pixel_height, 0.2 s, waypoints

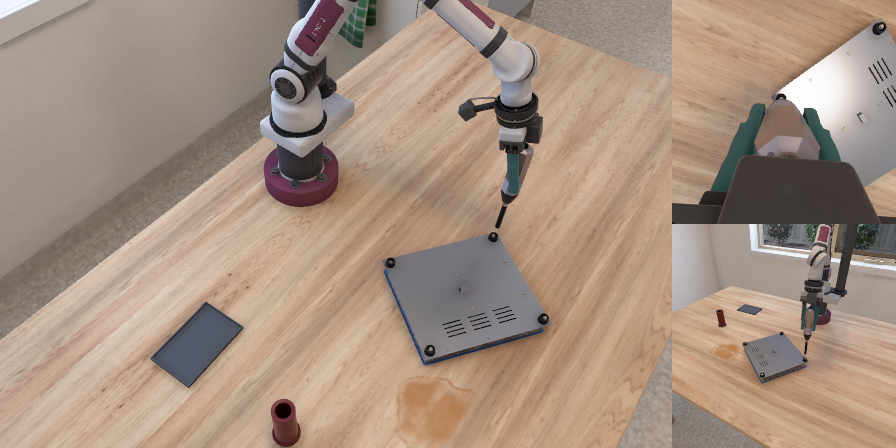R 339 774 743, 23 97 -10, -40 0 -92, 33. Camera 986, 1 77 63, 100 -1 0

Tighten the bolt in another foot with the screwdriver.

R515178211500500500467
